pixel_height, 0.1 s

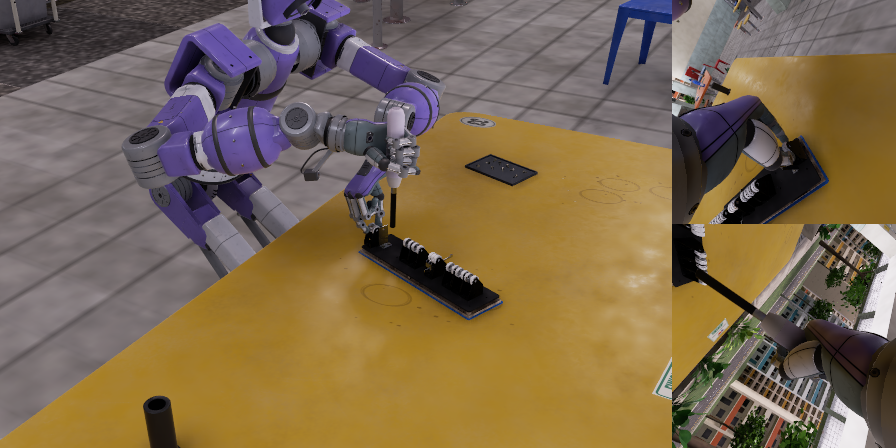R 111 609 1316, 53 6 -85, 84 6 53, 0, tips 35 64 102, 20 38 67, 6 37 67, -10 36 60. L 45 846 1551, 21 96 -17, 82 -8 57, 7, tips 15 -30 124, 15 -62 126, 6 -43 74, -10 -40 66. Base. Camera 905, -2 48 88, 100 3 0

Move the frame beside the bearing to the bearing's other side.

R413164297501500500500t500501499i501509491m500510493r499508494 L370223059500500500496t500497499i500505499m500500500r500500500 B500500500
